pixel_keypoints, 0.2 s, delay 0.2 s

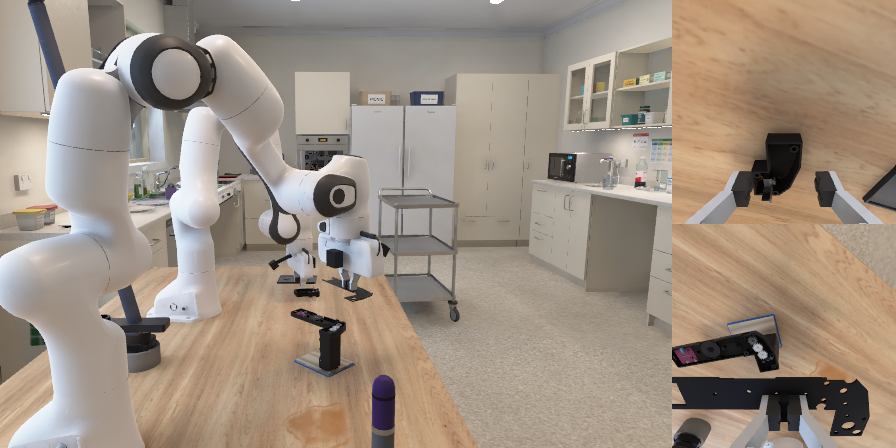R 31 134 1088, 0 99 16, 57 13 -81, 6. L -125 198 1680, 0 99 16, -36 -15 92, 52. Camera 524, 0 -99 -16

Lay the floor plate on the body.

R490526556487598553493601560 L463533500
